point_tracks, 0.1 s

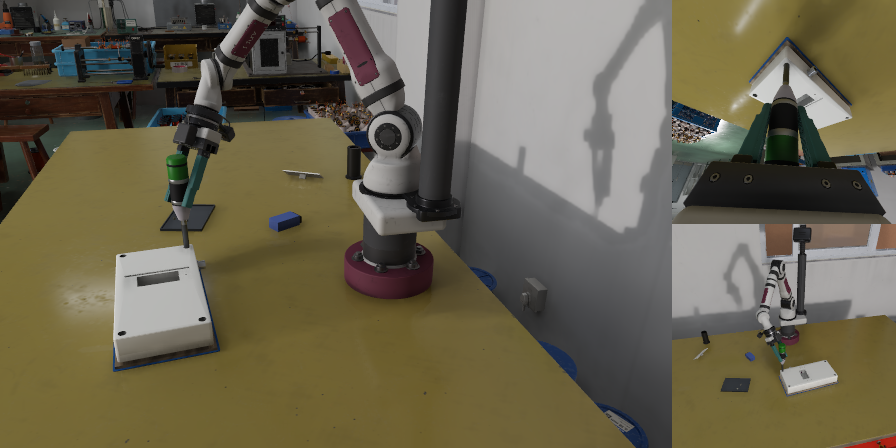R -293 -47 1060, -28 96 -3, 83 23 -51, 36. Camera 1303, 0 -91 -41
0: (196.8, 136.3, 1.064)
1: (168.0, 194.6, 1.075)
2: (188.9, 200.8, 1.046)

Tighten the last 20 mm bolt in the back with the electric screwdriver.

0: (196.9, 137.3, 1.064)
1: (174.6, 197.4, 1.066)
2: (182.0, 199.6, 1.056)
